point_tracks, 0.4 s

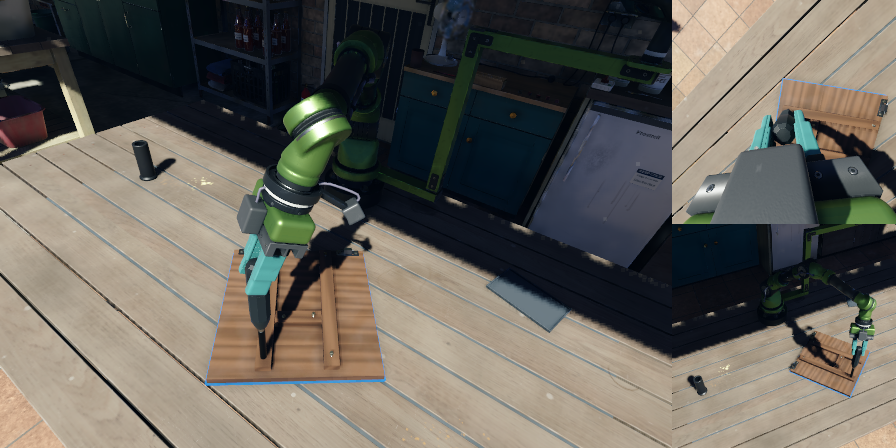R -108 69 494, -41 79 45, -39 -60 70, 29. Camera 593, 8 -78 -62
0: (284.9, 200.8, 0.440)
1: (258.4, 287.8, 0.477)
2: (249.6, 262.2, 0.511)

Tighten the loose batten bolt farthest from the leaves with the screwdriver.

0: (301.7, 176.0, 0.419)
1: (269.5, 261.1, 0.466)
2: (265.3, 250.8, 0.480)
